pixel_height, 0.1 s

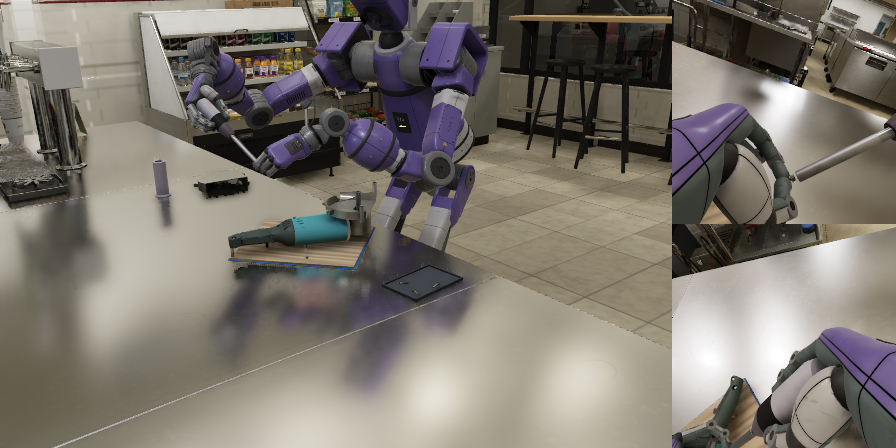R -308 290 1576, 65 63 -43, -75 45 -48, 29, tips 14 24 124, 24 67 125, 6 68 125, -10 43 55. L -203 402 1512, -67 63 40, 51 -1 86, 0, tips 18 -40 106, 20 -51 108, 7 -45 63, -10 -43 56. Base. Camera 572, -1 34 94, 100 2 0

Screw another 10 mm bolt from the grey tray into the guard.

R217119283500500500485t503529490i497484495m499485495 L258168170t501492497i503514487m500500500r500500500 B500500500
